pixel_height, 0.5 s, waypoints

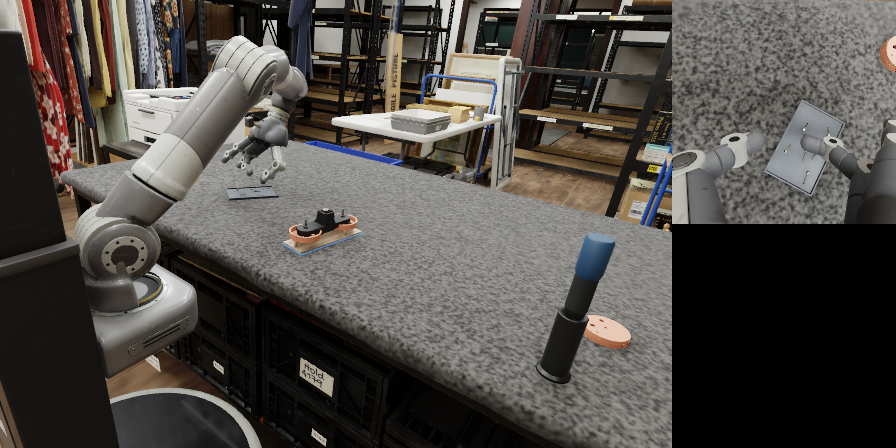R -212 358 1138, -31 91 -28, -72 -4 69, 44, tips 0 -36 161, 30 124 157, 0 31 162, -30 124 157. Base. Camera 427, 3 40 92, 100 -7 0

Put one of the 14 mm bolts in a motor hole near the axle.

R241177045502498500478t500509497i500501500m500486499r500501500
